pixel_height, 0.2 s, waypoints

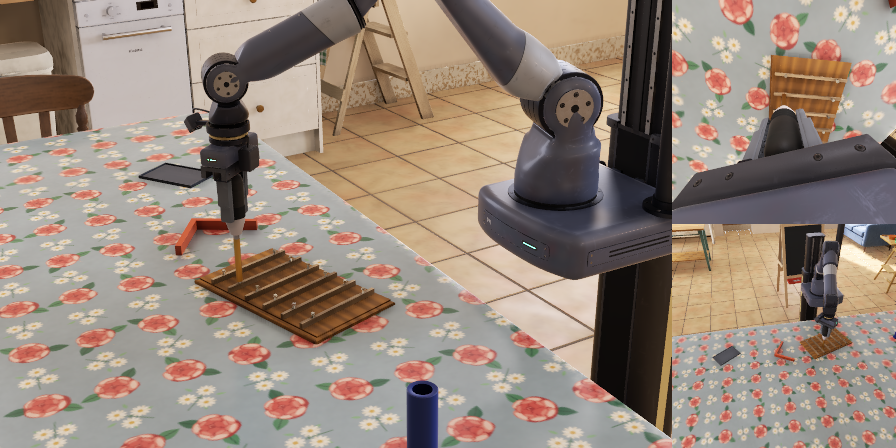R -189 621 1509, 0 100 0, 41 0 91, 36. Base. Camera 773, -1 40 92, 100 3 0

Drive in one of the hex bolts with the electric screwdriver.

R235217137500500500464 B500500500
